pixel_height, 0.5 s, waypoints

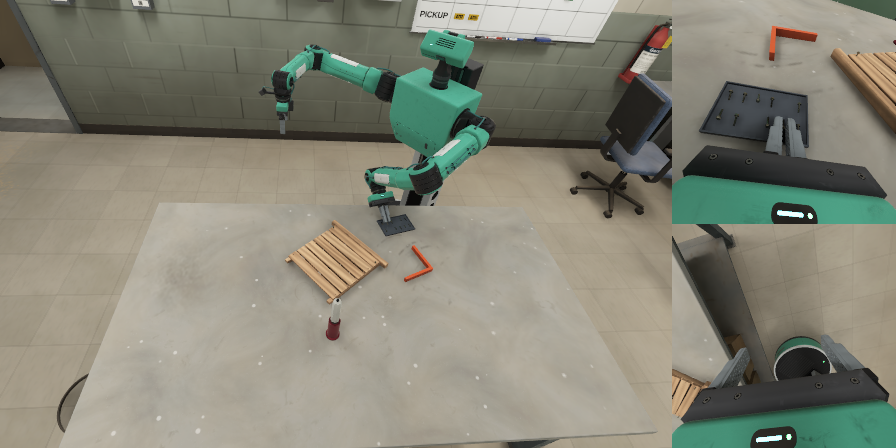R -174 875 1437, 0 100 0, -1 0 100, 106. L 312 1109 1087, 29 55 -78, -94 0 -34, 6. Base. Camera 1127, 6 73 68, 100 -8 0

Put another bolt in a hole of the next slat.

R283123252500500500500 L386216045504500502494 B500500500
